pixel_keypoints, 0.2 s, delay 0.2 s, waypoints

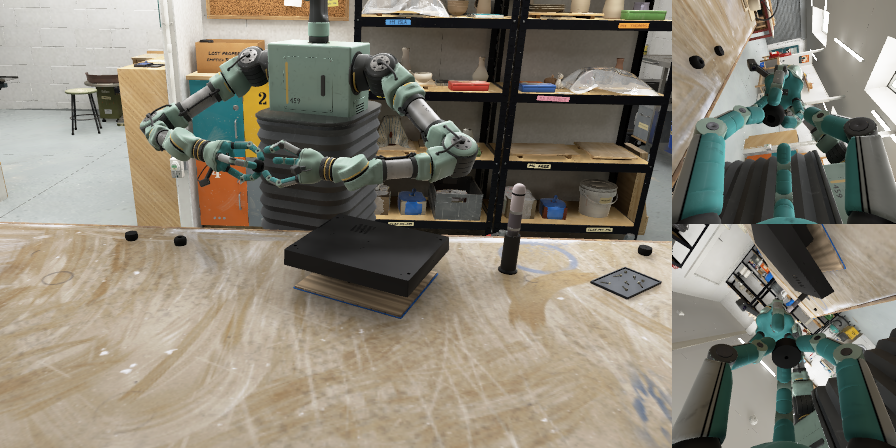R -213 -156 1479, 91 28 -30, 34 -9 94, 28, tips 0 -19 146, 21 12 146, -20 12 146. L -168 -163 1460, -92 -15 35, -12 -76 -64, 52, tips 0 34 147, 29 -17 147, -29 -17 147. Base. Camera 641, 1 -93 -38

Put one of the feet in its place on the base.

R382394500417404501423402491t500513494i481490490m519491490 L477414500433389500438422500t500500500i500501500m500500500 B500500500
